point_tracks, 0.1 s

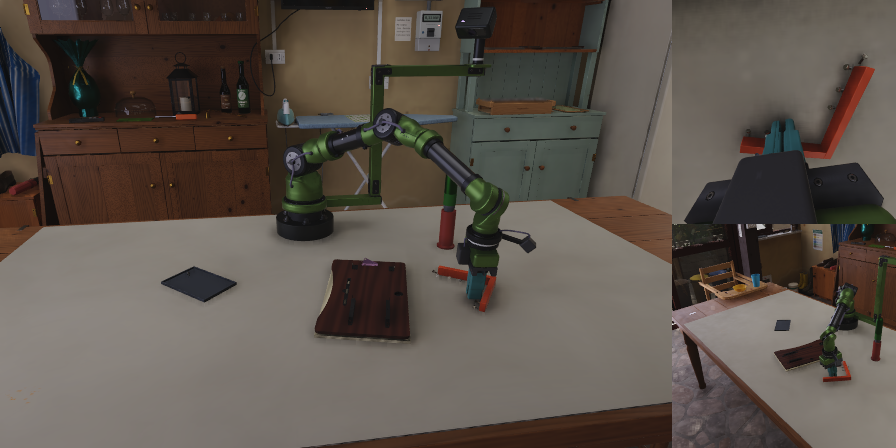R 300 146 983, 1 88 48, 6 -48 87, 6. Camera 507, 0 -93 -36
0: (481.1, 243.1, 0.925)
1: (474.5, 294.1, 0.971)
2: (471.9, 286.6, 0.994)

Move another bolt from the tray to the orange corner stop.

0: (481.2, 242.7, 0.924)
1: (474.7, 294.2, 0.969)
2: (471.8, 285.6, 0.996)
